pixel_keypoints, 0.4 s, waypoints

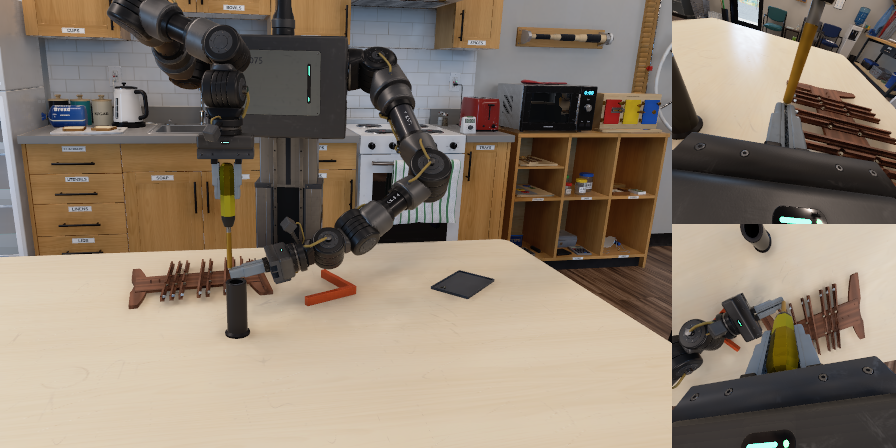R -224 -64 1163, -2 96 27, -99 1 -11, 29. L -216 105 1210, -95 24 -17, -24 -27 93, 2. Base. Camera 503, 2 -96 -27

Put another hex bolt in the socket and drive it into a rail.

R390359501396446500387446502 L453550500399568497400573502 B500500500
